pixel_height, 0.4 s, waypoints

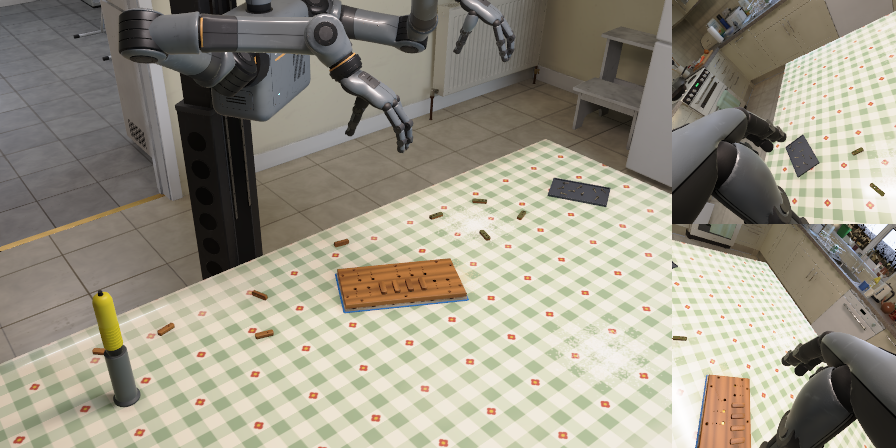R 73 605 1245, 0 100 0, 92 0 -40, 96, tips 17 -13 122, 29 106 123, 6 107 125, -18 107 121. L 342 577 1634, -1 100 -1, -92 0 40, 96, tips 17 13 122, 29 -106 123, 6 -107 125, -18 -107 121. Base. Camera 950, -1 55 84, 100 2 0

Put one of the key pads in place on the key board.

R353139346501509500500 L477057375500510499500 B536497397
